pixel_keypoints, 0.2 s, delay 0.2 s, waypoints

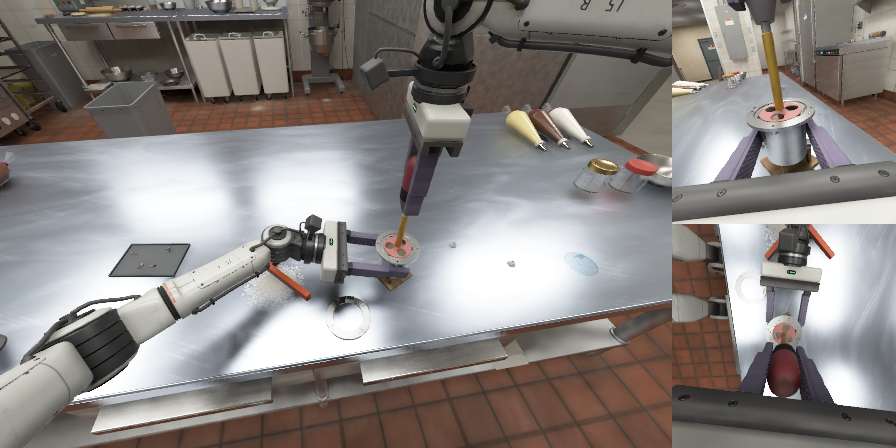R 126 -42 437, 0 71 71, 4 -71 71, 36. L 135 72 551, 98 13 12, 0 71 -71, 66. Base. Head 0 45. Camera 499, 0 -71 -71

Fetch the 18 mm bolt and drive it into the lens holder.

R590366512574478517570453500 L507539500564570506558528494 E500500
